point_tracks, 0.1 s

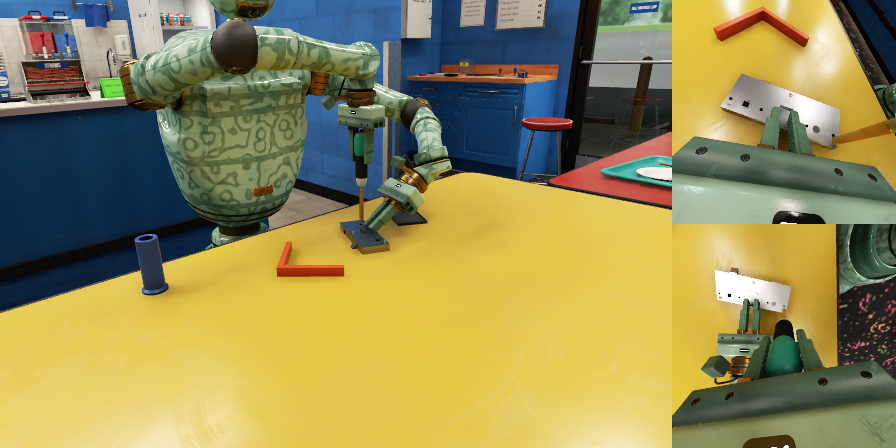R 60 -158 1101, 3 93 35, -65 -25 71, 34. L 85 2 1081, -69 71 -10, -43 -30 85, 12. Base. Camera 411, -3 -94 -35
0: (359.8, 104.0, 1.058)
1: (368.5, 157.9, 1.081)
2: (352.6, 154.5, 1.120)
10: (406.5, 187.5, 1.094)
11: (368.0, 221.9, 1.095)
12: (375.0, 226.2, 1.068)
base: (0.000, 0.000, 0.000)

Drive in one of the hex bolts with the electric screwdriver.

0: (359.9, 106.1, 1.059)
1: (367.3, 159.5, 1.085)
2: (354.2, 156.8, 1.117)
10: (406.6, 188.4, 1.094)
11: (368.2, 222.9, 1.096)
12: (375.2, 227.2, 1.068)
